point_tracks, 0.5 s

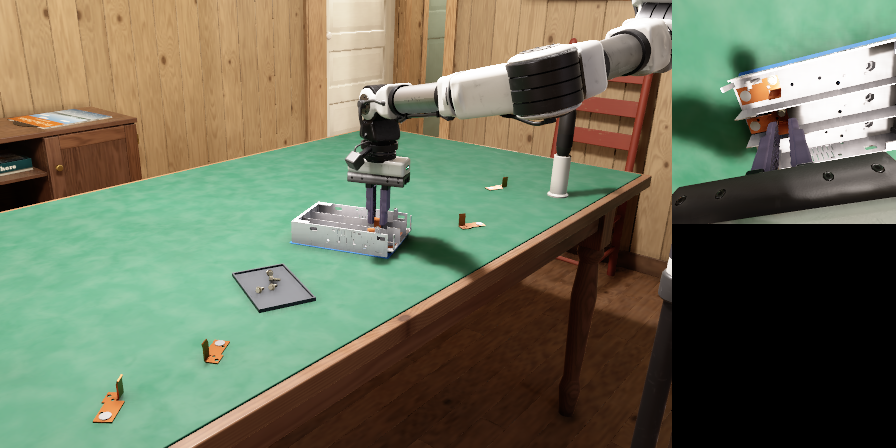R 81 -13 1214, 0 94 35, -92 -13 36, 13. Base. Camera 1224, 0 -94 -35
0: (378.2, 156.7, 1.172)
1: (384.7, 217.7, 1.208)
2: (368.7, 215.5, 1.220)
base: (0.000, 0.000, 0.000)

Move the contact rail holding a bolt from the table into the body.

0: (378.7, 159.5, 1.172)
1: (384.1, 220.2, 1.208)
2: (370.3, 218.3, 1.218)
